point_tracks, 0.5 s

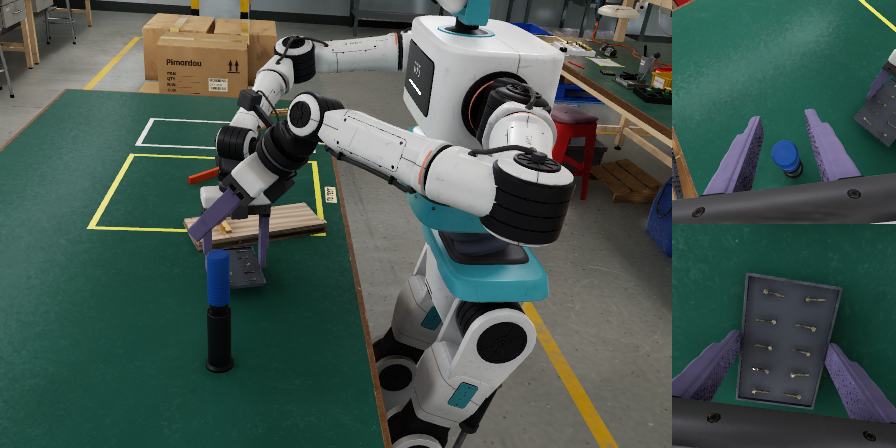R -204 80 1298, -7 89 46, 95 -8 30, 96. L -196 -2 976, -66 54 53, 34 -41 85, 48. Base. Camera 724, 7 -89 -46
0: (234.8, 209.3, 1.243)
1: (206.0, 264.9, 1.281)
2: (262.8, 259.4, 1.315)
10: (253.6, 177.0, 0.913)
11: (218.2, 213.1, 1.005)
12: (195.4, 231.3, 0.947)
base: (0.000, 0.000, 0.000)

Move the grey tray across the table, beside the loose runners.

0: (238.6, 186.9, 1.279)
1: (212.9, 241.5, 1.318)
2: (263.2, 237.2, 1.350)
10: (253.9, 177.2, 0.913)
11: (218.5, 213.2, 1.005)
12: (195.6, 231.5, 0.947)
